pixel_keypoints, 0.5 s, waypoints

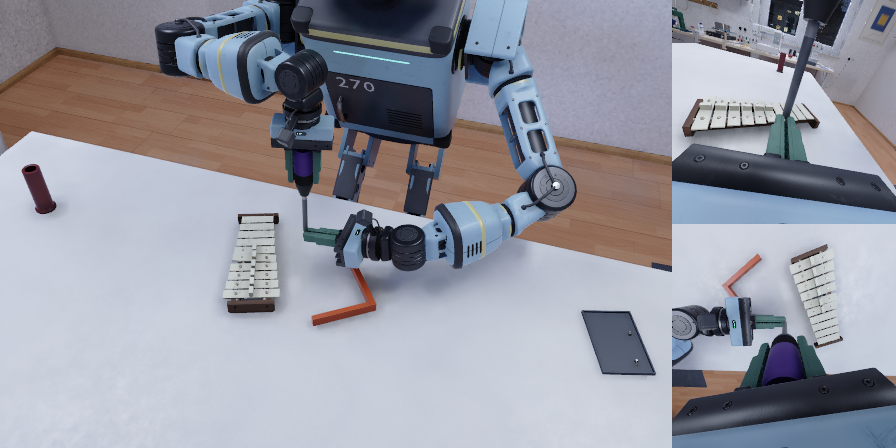R -62 -93 1194, -1 78 63, -100 -5 4, 37. L -53 23 1296, -94 -12 33, 33 -63 70, 2. Base. Camera 965, 0 -75 -67

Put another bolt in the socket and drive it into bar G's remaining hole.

R465341497472424498461423497 L528525500474510497473517501 B500500500
